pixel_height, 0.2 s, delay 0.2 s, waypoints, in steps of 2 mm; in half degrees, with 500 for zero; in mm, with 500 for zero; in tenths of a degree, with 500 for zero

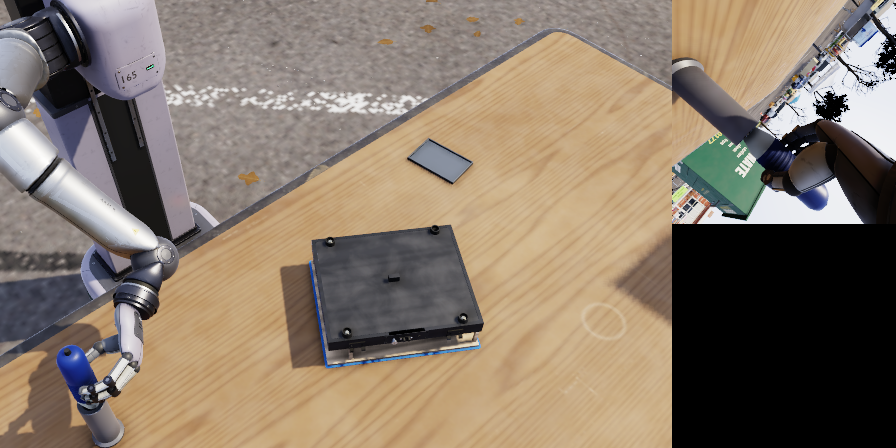R -334 872 446, -77 15 -62, 63 -1 -78, 34, tips 13 18 104, 18 64 106, 3 64 105, -10 63 103. Base. Camera 1788, 1 77 64, 100 -1 0

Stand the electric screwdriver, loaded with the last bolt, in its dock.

R083382458500500500533t500480500i500518500m500519500r500518499 B500500500
